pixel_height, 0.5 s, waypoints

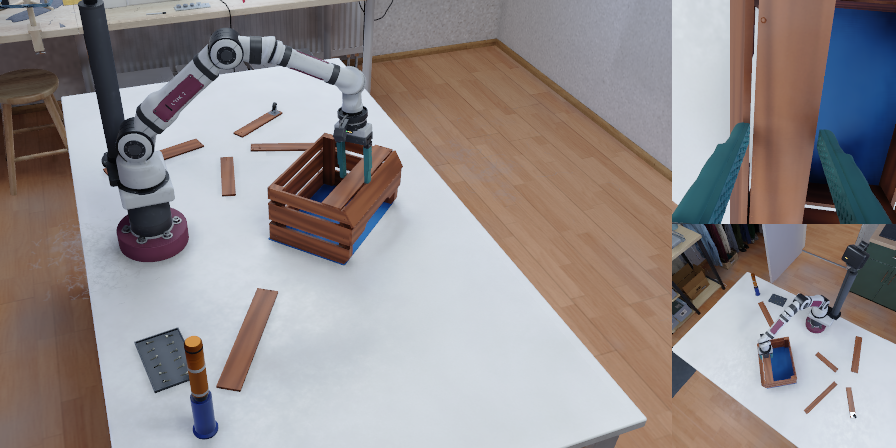R 64 971 1461, 7 100 -4, -88 8 46, 54. Camera 1144, 1 61 79, 100 -2 0

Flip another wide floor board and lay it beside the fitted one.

R355170184500504500501
